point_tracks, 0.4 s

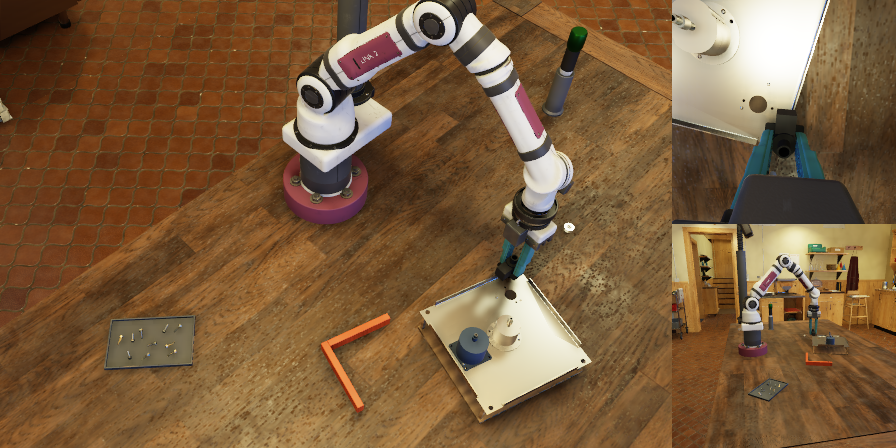R 311 69 1260, -2 60 80, -61 -64 47, 22. Camera 1880, 2 -61 -79
0: (527.7, 220.9, 1.164)
1: (520.4, 270.0, 1.250)
2: (503.2, 254.3, 1.270)

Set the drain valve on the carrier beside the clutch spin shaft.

0: (528.8, 244.7, 1.146)
1: (516.0, 289.4, 1.236)
2: (509.2, 280.6, 1.247)
